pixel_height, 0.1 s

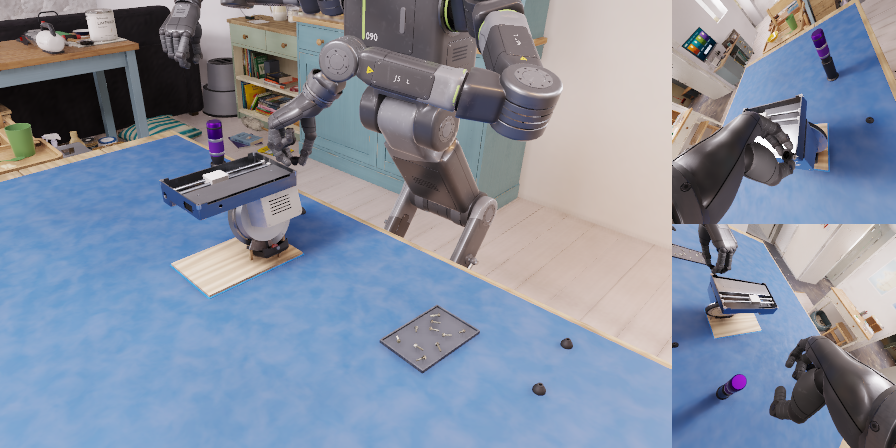R -331 297 1270, 1 100 0, -18 0 -98, 19, tips 17 23 107, 17 70 108, 6 44 74, -10 40 66, -21 39 60. L -80 401 981, 2 100 -1, 96 -2 -27, 11, tips 15 -32 124, 24 -59 125, 6 -57 126, -10 -43 57, -22 -41 52. Base. Camera 621, 0 49 87, 100 0 0

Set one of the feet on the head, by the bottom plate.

R191067324500500500501t500500500i500500500m500500500r500500500l500500499 L293161211500500499489t500491497i500502499m500506497r500500500l500500500 B500500500
